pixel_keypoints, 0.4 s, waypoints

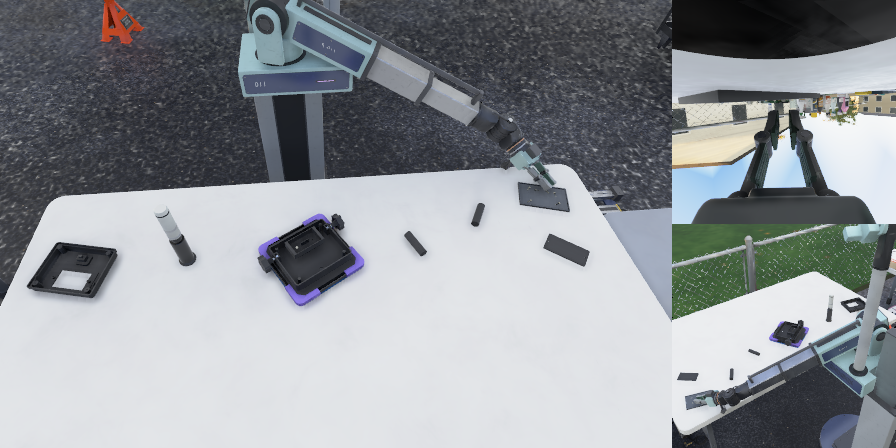R 668 -128 1248, 61 79 -10, 75 -53 40, 12. Base. Camera 949, 0 -61 -79

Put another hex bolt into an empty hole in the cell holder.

R684399512705447511710439511
